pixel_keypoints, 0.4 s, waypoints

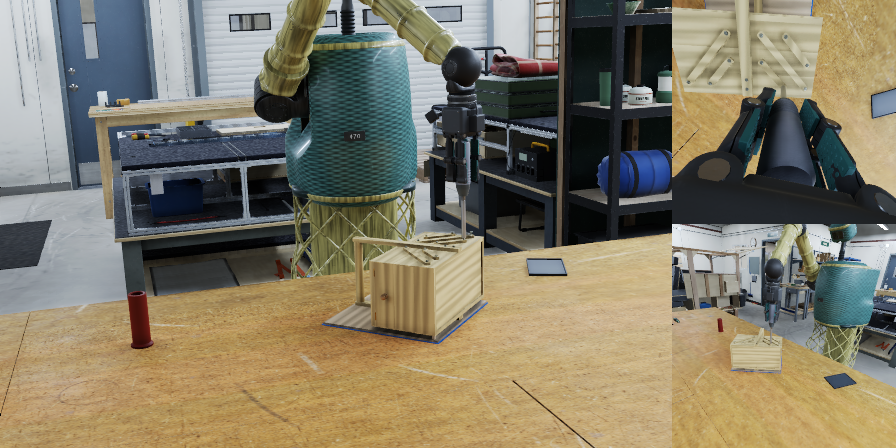R 280 -113 1805, 5 97 22, 70 -19 69, 31. Base. Camera 626, -5 -97 -22

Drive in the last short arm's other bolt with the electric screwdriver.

R624346500619428502631424499
